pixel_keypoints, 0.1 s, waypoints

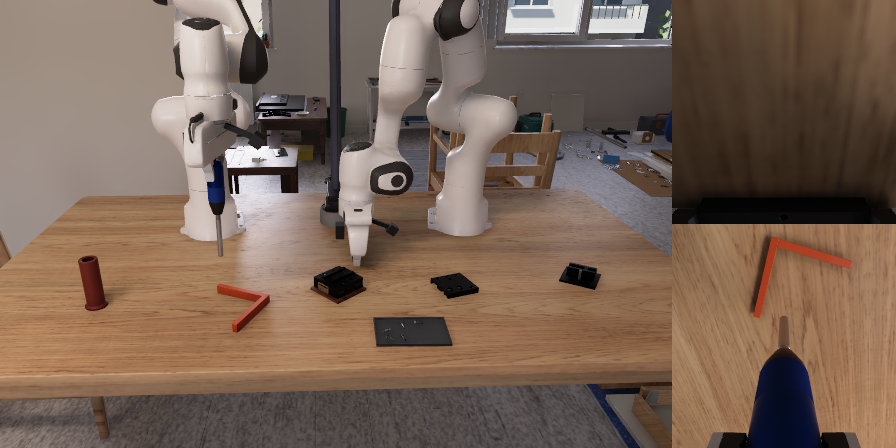R -244 -106 1107, 0 92 38, -14 38 -92, 35. L 51 74 1428, 0 92 38, 3 38 -92, 77. Camera 631, 0 -92 -38

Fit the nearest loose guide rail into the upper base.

R373330499380417485377422514 L519473497520548500517527495
